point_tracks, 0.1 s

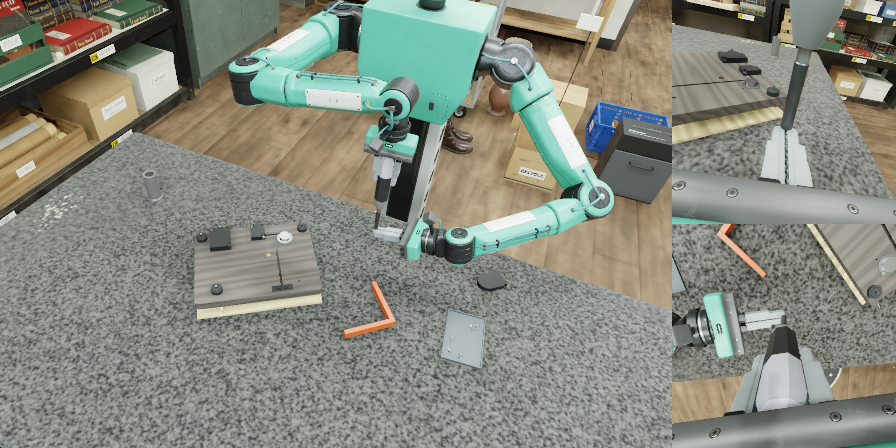R 116 -110 1120, -7 72 69, -94 -27 19, 32. L 113 22 1238, -90 -16 40, 41 -62 67, 1. Base. Camera 1751, 6 -72 -69
0: (391.6, 133.7, 1.037)
1: (394.6, 179.4, 1.115)
2: (373.4, 173.9, 1.125)
10: (422.7, 239.2, 1.189)
11: (379.4, 228.9, 1.245)
12: (376.6, 233.9, 1.231)
base: (0.000, 0.000, 0.000)

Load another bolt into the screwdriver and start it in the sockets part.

0: (391.1, 134.4, 1.039)
1: (392.5, 179.5, 1.118)
2: (375.4, 175.2, 1.126)
10: (423.1, 240.8, 1.193)
11: (379.8, 230.2, 1.247)
12: (377.1, 235.1, 1.233)
